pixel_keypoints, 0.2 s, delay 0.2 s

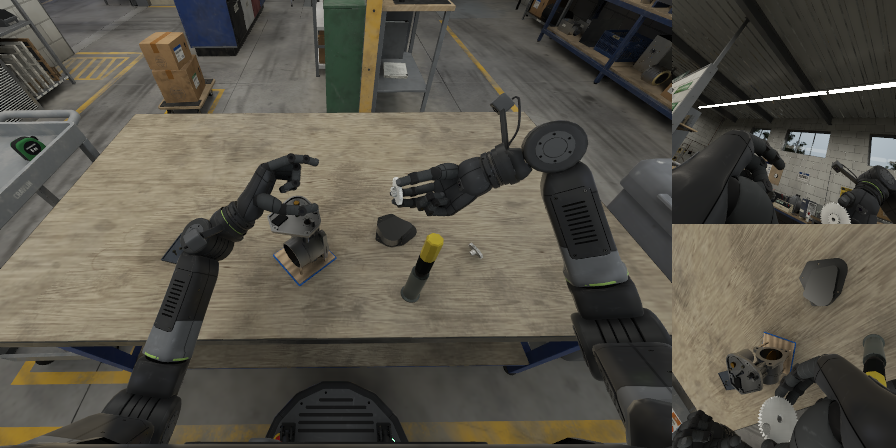R 118 -61 491, -99 15 1, 6 33 94, 44, tips 15 16 124, 24 74 125, 7 75 125, -10 43 56, -22 42 51. L -44 -70 481, 100 1 1, -1 99 12, 43, tips 16 -7 124, 15 -86 125, 6 -44 74, -10 -40 66, -21 -39 60. Base. Head 0 50. Camera 1410, 0 -63 -78

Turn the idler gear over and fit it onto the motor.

R584441486518430499516453468t501515498i499493499m500493498r499500501l500500500 L408439499475464499475415500t500500500i500500500m500500500r500500500l500500500 B500500500
